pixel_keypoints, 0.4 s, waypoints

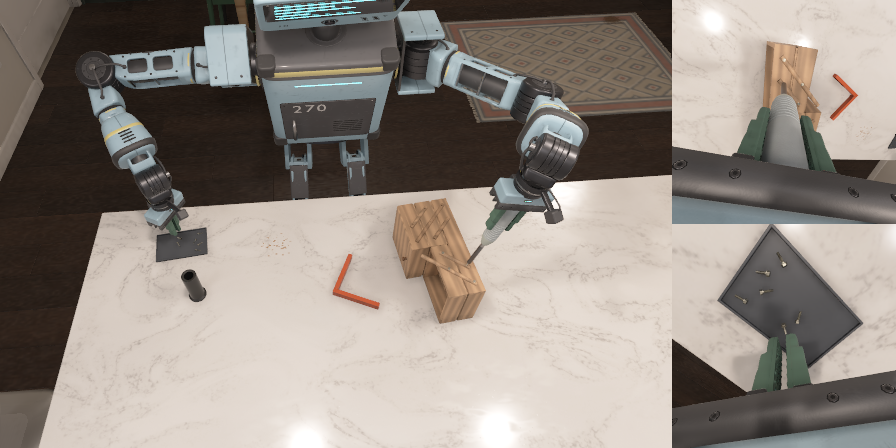R -472 16 1391, 0 60 80, -40 73 -55, 7. L 360 0 1043, -21 60 77, -97 -5 -22, 32. Base. Camera 1166, -1 -60 -80

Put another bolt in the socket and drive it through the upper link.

R329477516344507516337521513 L688446507657499510665499503 B500500500
